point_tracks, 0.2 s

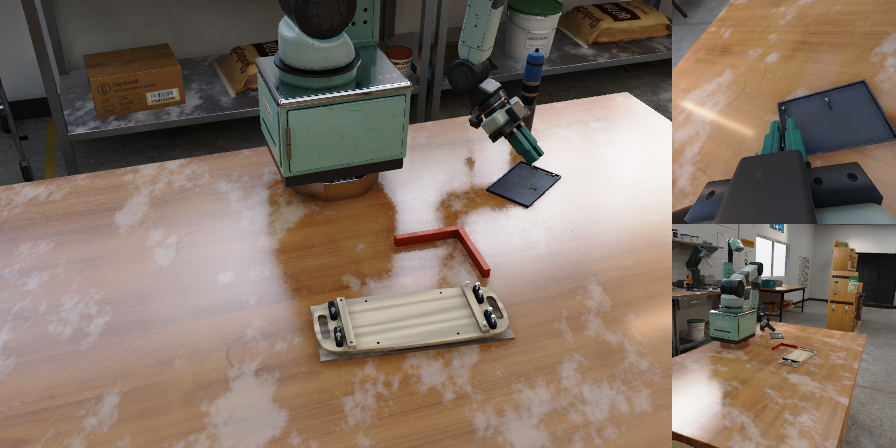R 420 -146 1455, 62 78 2, -66 54 -52, 10. Camera 1541, 0 -81 -59
0: (497.9, 109.8, 1.454)
1: (536.2, 150.8, 1.463)
2: (529.0, 157.7, 1.448)

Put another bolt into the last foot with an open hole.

0: (498.1, 112.1, 1.456)
1: (536.4, 153.1, 1.466)
2: (529.1, 159.9, 1.450)
